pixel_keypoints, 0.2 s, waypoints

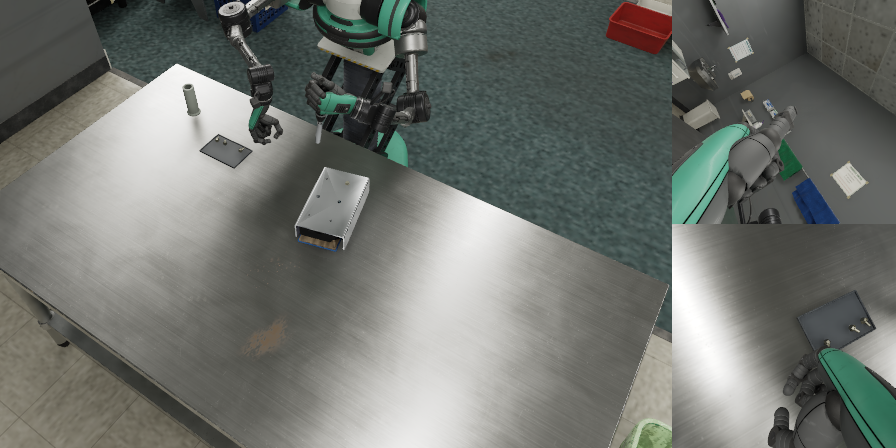R -190 -259 1831, 58 63 52, -81 37 46, 6, tips 17 32 107, 18 62 108, 7 44 74, -10 40 66, -21 39 59. L -64 -391 1544, -63 -75 22, 70 -42 58, 0, tips 67 -95 80, 21 -43 77, 5 -41 75, -11 -38 72, -27 -40 72. Base. Camera 1349, -1 -63 -77

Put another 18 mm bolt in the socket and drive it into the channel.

R408326505430370513426371510t500500500i500499500m500500500r500500499l500500500 L492320502469268500463271501t496499500i500500497m500499496r500499496l500500498
